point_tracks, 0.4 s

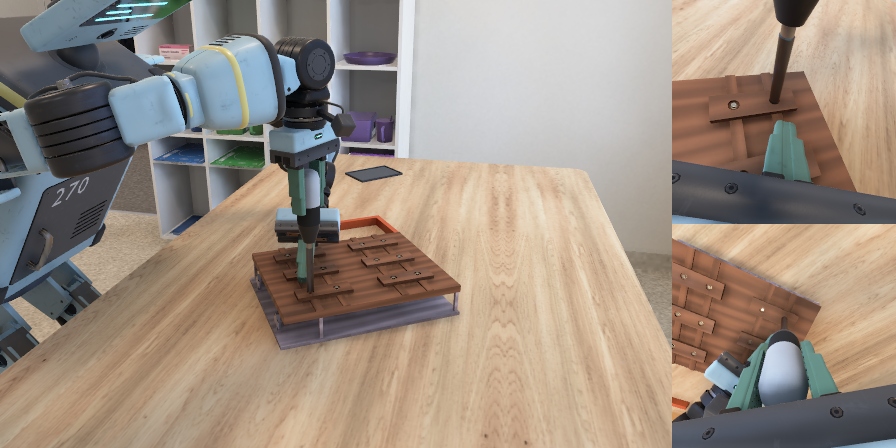R -43 -33 885, 2 93 37, -56 32 -76, 36. L -55 86 984, -5 86 -51, -100 -1 7, 0. Base. Camera 1286, -1 -93 -38
0: (303.8, 124.3, 0.841)
1: (317.8, 196.5, 0.907)
2: (295.9, 207.0, 0.864)
10: (308.0, 213.6, 1.046)
11: (297.2, 273.0, 0.985)
12: (308.8, 273.2, 0.983)
base: (0.000, 0.000, 0.000)

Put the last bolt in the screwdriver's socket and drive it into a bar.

0: (304.9, 128.4, 0.843)
1: (316.7, 201.1, 0.905)
2: (298.7, 209.8, 0.870)
10: (308.2, 214.1, 1.046)
11: (297.3, 273.6, 0.985)
12: (308.9, 273.8, 0.984)
